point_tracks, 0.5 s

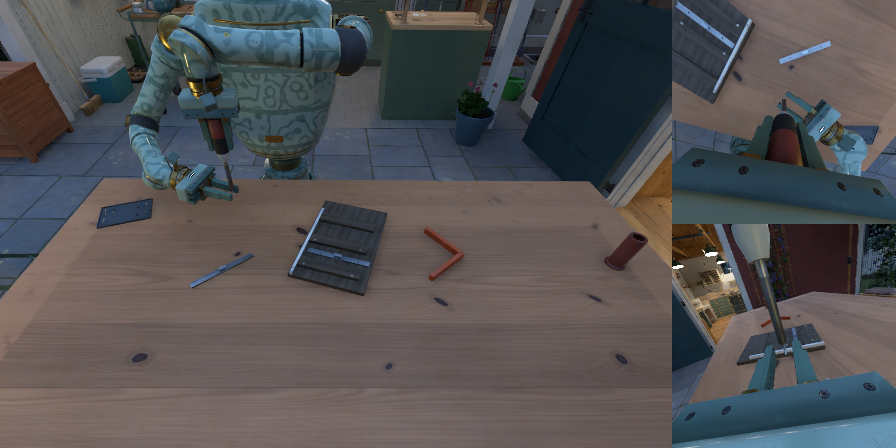R -275 -82 857, 96 26 -12, -27 67 -69, 24. L -265 -183 754, -2 72 69, -99 6 -9, 32. Base. Camera 690, 1 -72 -69
0: (188.4, 180.2, 0.872)
1: (233.9, 186.6, 0.872)
2: (225.6, 196.6, 0.842)
10: (206.6, 91.0, 0.672)
11: (208.2, 143.7, 0.752)
12: (231.2, 142.8, 0.757)
base: (0.000, 0.000, 0.000)

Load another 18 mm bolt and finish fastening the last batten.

0: (179.9, 178.7, 0.875)
1: (225.3, 185.2, 0.876)
2: (216.8, 195.4, 0.846)
10: (217.6, 91.4, 0.672)
11: (220.2, 143.8, 0.754)
12: (238.7, 143.3, 0.757)
